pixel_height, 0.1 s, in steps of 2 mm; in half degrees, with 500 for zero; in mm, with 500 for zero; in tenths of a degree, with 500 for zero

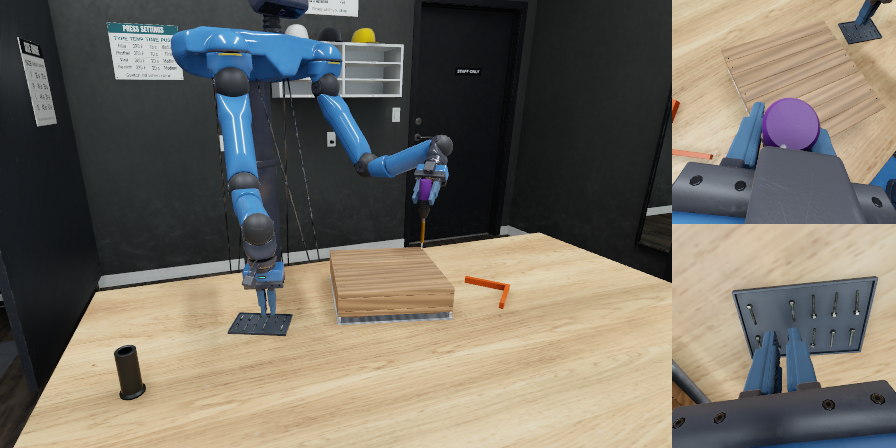R -176 506 903, 4 99 10, -100 4 0, 12. L 268 291 1191, -37 64 -67, -87 1 49, 41. Base. Camera 1317, 0 30 95, 100 1 0

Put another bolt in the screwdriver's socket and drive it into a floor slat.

R263314399507503503500 L422197514500500500490 B500500500
